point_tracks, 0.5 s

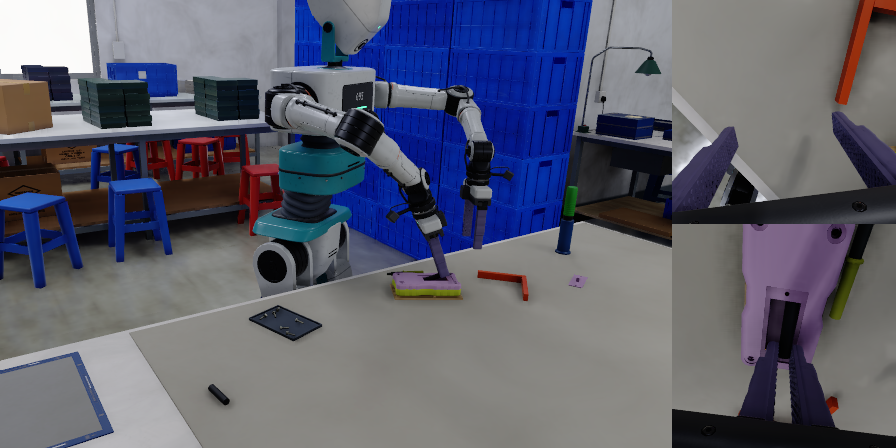R 283 124 1535, 33 90 30, -6 -30 95, 13. L 400 42 1703, -2 95 31, 6 31 -95, 102. Base. Camera 1401, 3 -95 -31
0: (429.2, 229.3, 1.499)
1: (443.3, 272.0, 1.520)
2: (440.4, 267.3, 1.551)
10: (475.0, 198.1, 1.666)
11: (477.1, 244.5, 1.645)
12: (465.4, 230.8, 1.761)
base: (0.000, 0.000, 0.000)

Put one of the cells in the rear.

0: (429.0, 230.3, 1.499)
1: (443.0, 272.6, 1.522)
2: (440.3, 268.3, 1.550)
